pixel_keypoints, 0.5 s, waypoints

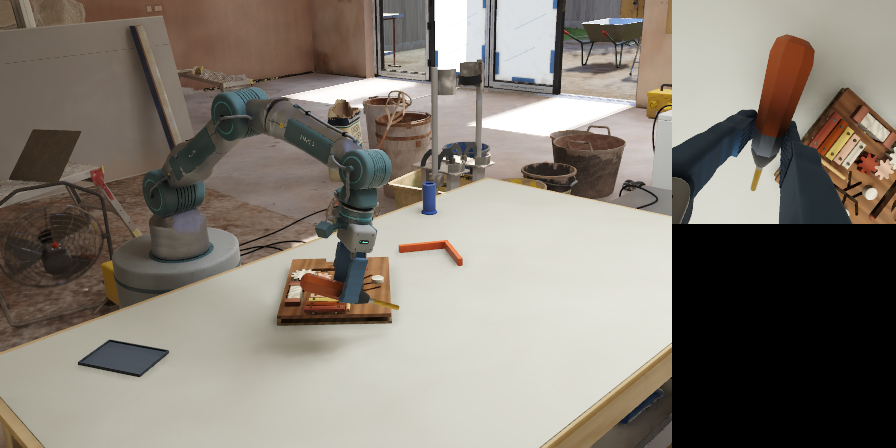R 10 130 1428, -18 94 29, -33 -34 88, 33. Base. Camera 713, -5 -94 -34

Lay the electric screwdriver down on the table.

R501564481510649500505633492
